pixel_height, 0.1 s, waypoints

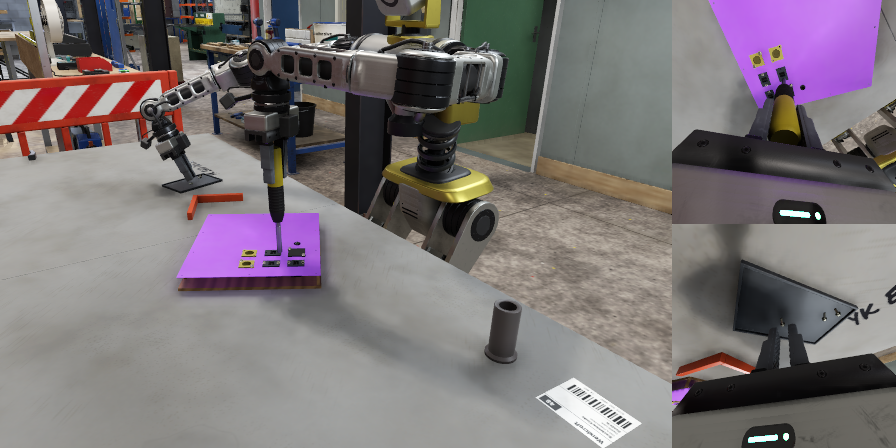R -427 454 1434, 41 91 -4, 8 0 100, 14. L -114 289 921, 0 100 0, 45 0 89, 30. Base. Camera 485, 0 39 92, 100 0 0

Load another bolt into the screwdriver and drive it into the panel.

R189175031496490502496 L274171199500499500490 B500500500
